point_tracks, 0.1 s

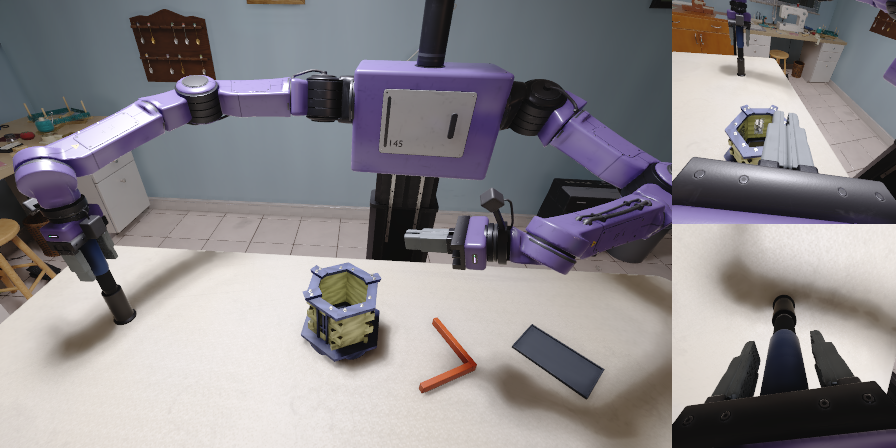R -502 85 674, 2 83 56, 7 -56 83, 60. L 140 28 580, -88 -1 48, 42 -50 76, 4. Base. Camera 620, 1 -83 -56
0: (69.6, 215.3, 0.607)
1: (83.3, 276.4, 0.641)
2: (109.6, 251.3, 0.707)
10: (484.7, 241.4, 0.523)
11: (413.4, 235.1, 0.589)
12: (410.3, 242.2, 0.571)
base: (0.000, 0.000, 0.000)

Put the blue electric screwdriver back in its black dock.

0: (69.1, 214.0, 0.606)
1: (82.9, 275.4, 0.639)
2: (109.3, 250.4, 0.706)
10: (484.8, 241.3, 0.523)
11: (413.7, 234.7, 0.590)
12: (410.2, 242.7, 0.570)
base: (0.000, 0.000, -0.001)
